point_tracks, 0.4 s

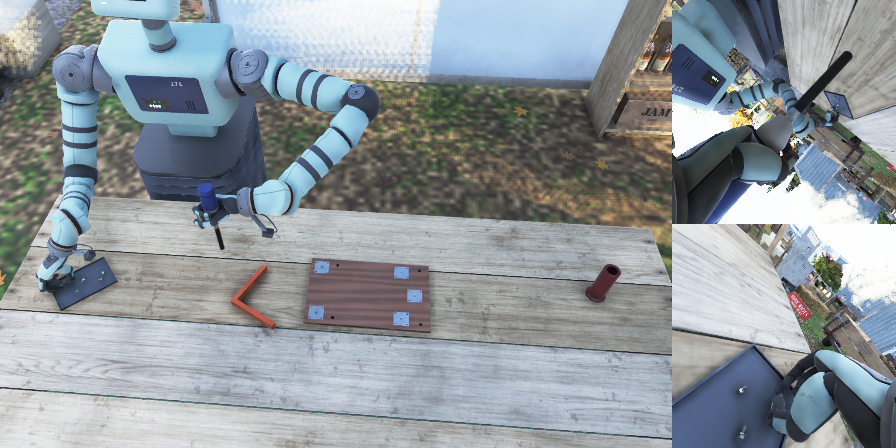R -708 161 1346, 0 63 77, -79 47 -39, 5, tips 15 27 91, 15 52 92, 6 37 62. L -318 -2 1150, -76 55 -35, 64 52 -57, 0, tips 31 -55 86, 16 -29 60, 5 -28 60. Base. Camera 1905, 0 -64 -77
0: (40.5, 258.4, 1.253)
1: (65.4, 282.9, 1.351)
2: (55.8, 287.9, 1.341)
3: (0.015, 0.027, 0.091)
4: (0.015, 0.052, 0.092)
5: (0.006, 0.037, 0.062)
10: (235.7, 193.3, 1.192)
11: (193.1, 224.6, 1.144)
12: (188.7, 220.0, 1.156)
13: (0.031, -0.055, 0.086)
14: (0.016, -0.029, 0.060)
15: (0.005, -0.028, 0.060)
base: (0.000, 0.000, 0.000)

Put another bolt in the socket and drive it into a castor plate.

0: (41.4, 259.4, 1.257)
1: (66.2, 283.8, 1.355)
2: (56.6, 288.9, 1.345)
3: (0.015, 0.026, 0.091)
10: (212.5, 190.1, 1.189)
11: (165.9, 218.3, 1.148)
12: (162.7, 213.2, 1.160)
13: (0.029, -0.063, 0.080)
14: (0.018, -0.036, 0.042)
15: (0.005, -0.037, 0.046)
